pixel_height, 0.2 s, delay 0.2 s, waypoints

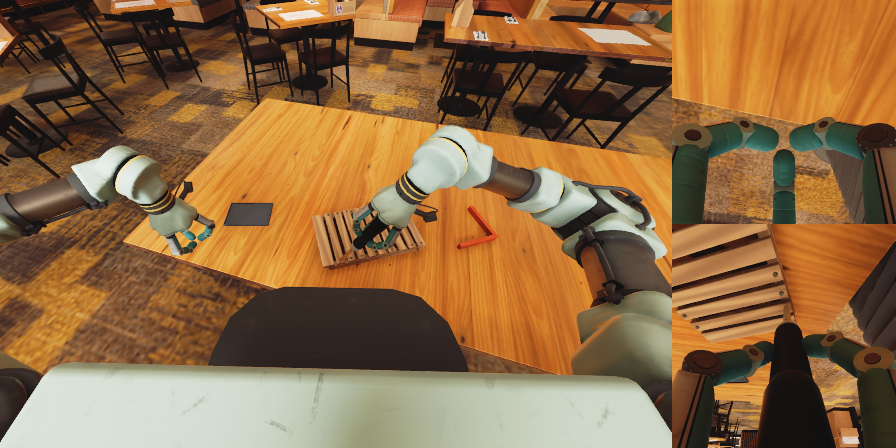R 70 441 292, -43 90 -1, -47 -24 -85, 21, tips 0 -17 146, 23 12 146, -12 7 145. L -372 512 313, 0 100 0, 89 0 45, 11, tips 0 14 132, 12 -7 132, -12 -7 132. Base. Camera 602, 0 81 59, 100 0 0

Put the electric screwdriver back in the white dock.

R359223198501500479485t500519490i473485485m523487483 L196240090500500500501t500499500i500500500m501500500 B500500500
